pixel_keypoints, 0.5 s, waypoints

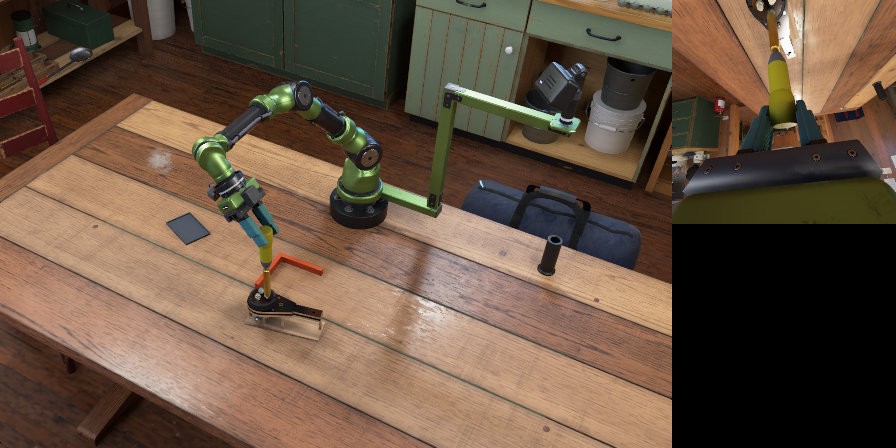R -154 24 1600, 54 80 27, 49 -55 67, 35. Camera 1348, 3 -76 -65

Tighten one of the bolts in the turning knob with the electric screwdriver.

R399454503424526505435510501
